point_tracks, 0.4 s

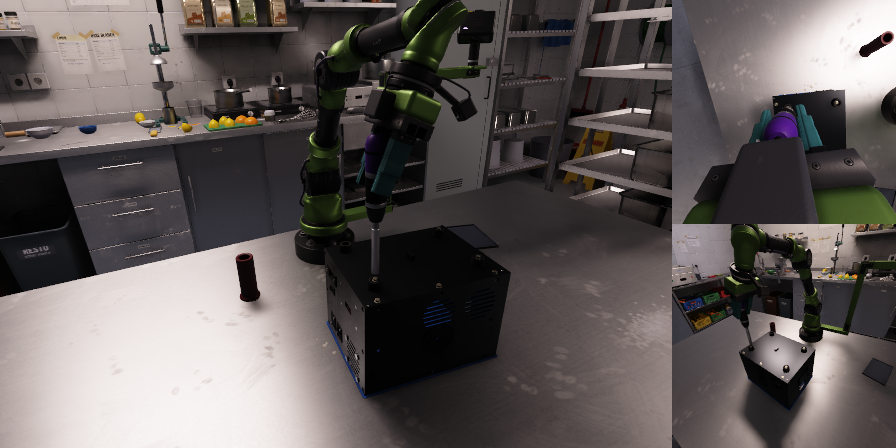R 55 -59 527, -33 91 24, -40 -36 84, 34. Camera 524, -3 -91 -42
0: (406.6, 94.8, 0.498)
1: (384.2, 186.3, 0.504)
2: (365.3, 175.7, 0.550)

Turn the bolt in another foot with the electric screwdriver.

0: (404.1, 87.6, 0.513)
1: (376.9, 173.7, 0.533)
2: (370.1, 170.3, 0.550)
